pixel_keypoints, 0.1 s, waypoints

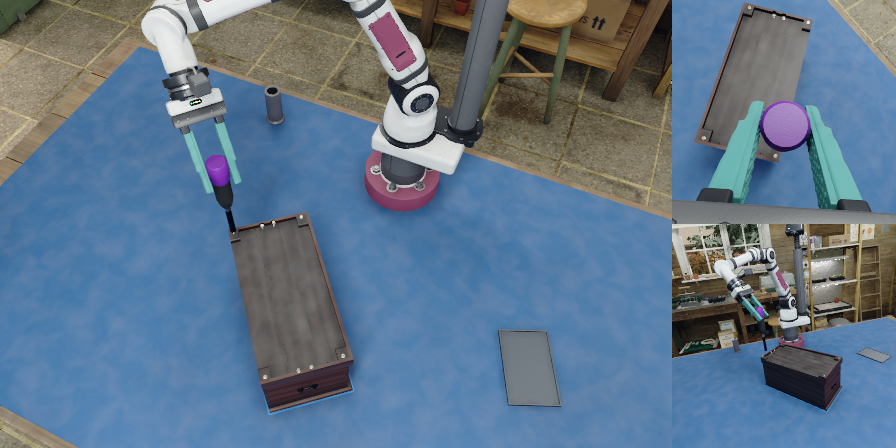R -181 -69 928, 27 91 31, -91 35 -25, 35. Camera 1068, 0 -57 -82

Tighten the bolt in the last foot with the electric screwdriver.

R360320521399422520372434523
